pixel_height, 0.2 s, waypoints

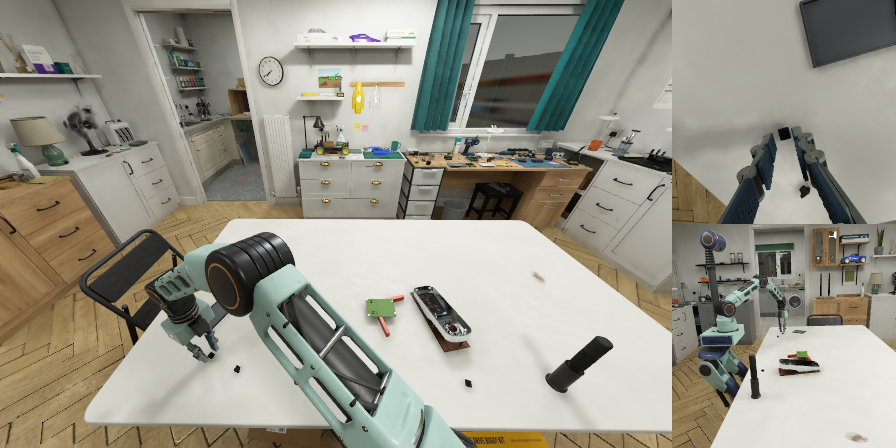R -384 684 358, 1 100 0, 43 -1 90, 25. Base. Head 1 33. Camera 725, 0 54 84, 100 0 0

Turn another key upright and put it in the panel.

R207350040 B500500500 E500500
